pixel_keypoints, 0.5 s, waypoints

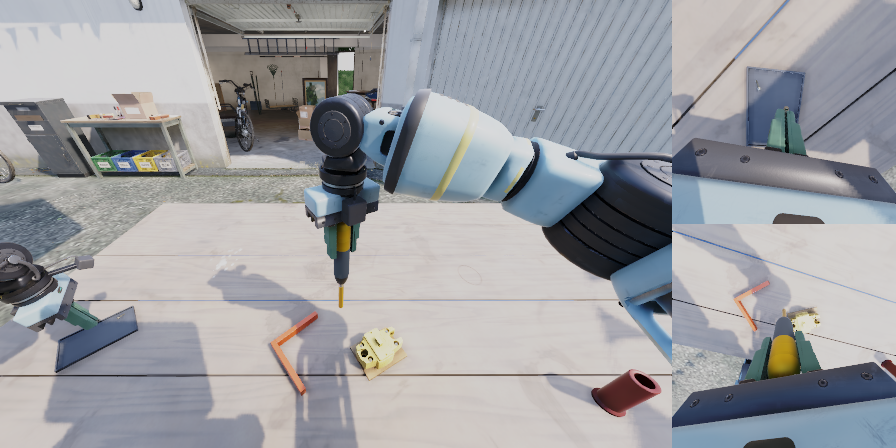R 11 43 410, 0 83 56, 88 -27 40, 31. L -577 229 524, 14 76 63, 57 46 -68, 2. Base. Camera 550, 0 -83 -56

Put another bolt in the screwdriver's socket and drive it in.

R503447516497538530507532500 L248601492307638500309630493 B500500500
